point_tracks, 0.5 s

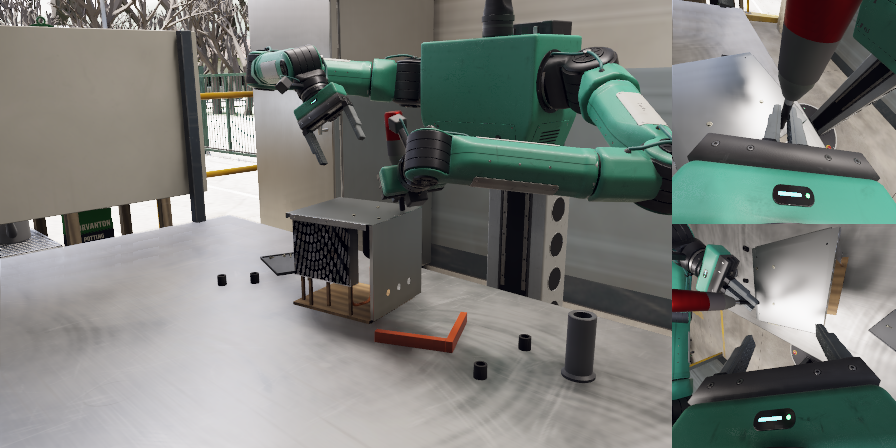R 9 -159 1245, 40 88 -24, -76 47 44, 90. L 123 -55 1148, -10 24 96, 98 -17 15, 10. Camera 438, -3 -97 -24
0: (316.5, 97.3, 1.274)
1: (360.2, 131.6, 1.221)
2: (319.2, 159.6, 1.270)
10: (414.1, 173.8, 1.033)
11: (407.1, 192.8, 1.151)
12: (392.1, 195.2, 1.146)

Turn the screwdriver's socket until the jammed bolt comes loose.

0: (316.4, 97.4, 1.274)
1: (360.2, 131.7, 1.221)
2: (319.1, 159.7, 1.269)
10: (433.5, 172.4, 1.042)
11: (403.1, 192.9, 1.151)
12: (394.7, 195.3, 1.142)
